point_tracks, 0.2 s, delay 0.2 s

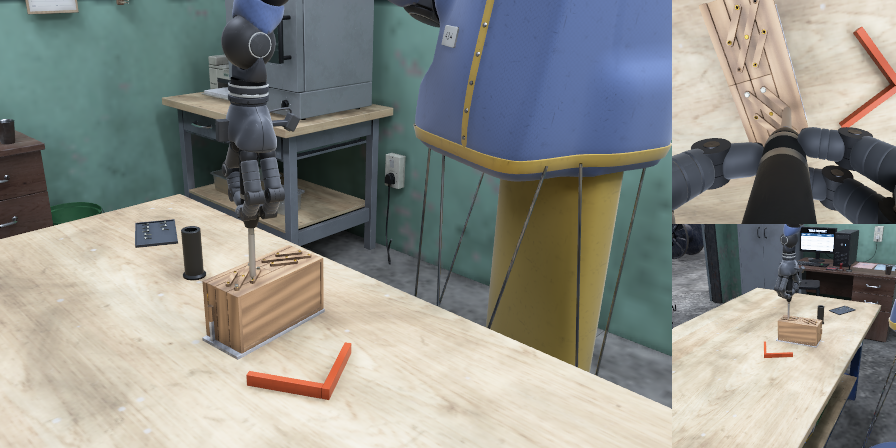R -139 -17 1023, -5 93 37, 49 35 -80, 16, tips 0 -24 158, 15 18 159, -15 11 159. Base. Camera 593, 0 -93 -37
0: (247.5, 138.3, 0.978)
1: (243.2, 208.3, 1.037)
2: (251.8, 215.8, 1.009)
3: (0.000, -0.024, 0.158)
4: (0.015, 0.018, 0.159)
5: (-0.015, 0.011, 0.159)
base: (0.000, 0.000, 0.000)

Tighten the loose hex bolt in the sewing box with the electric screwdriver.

0: (247.6, 142.1, 0.981)
1: (245.0, 213.2, 1.034)
2: (250.0, 217.6, 1.017)
3: (0.000, -0.011, 0.152)
4: (0.015, 0.005, 0.154)
5: (-0.015, 0.005, 0.156)
